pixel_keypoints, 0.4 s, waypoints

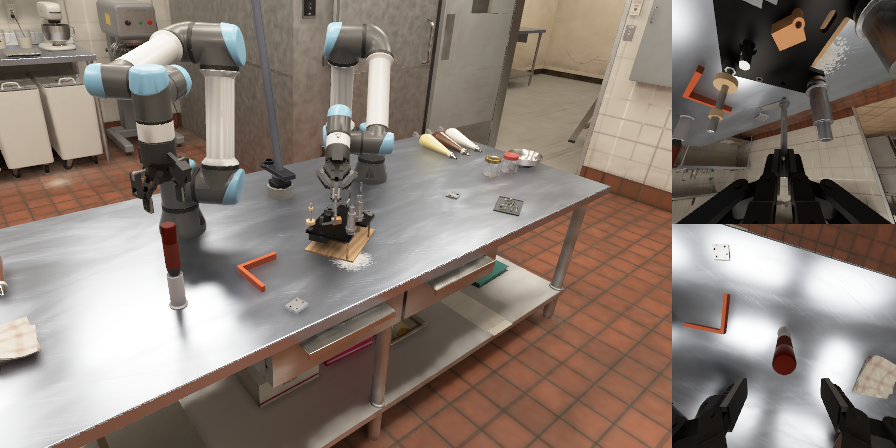R -395 -54 1096, -5 88 47, -60 35 -72, 76. L 0 -92 1410, -4 93 -37, 100 4 0, 7. Camera 775, 4 -89 -46

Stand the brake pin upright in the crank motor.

L500414506502467505496466505
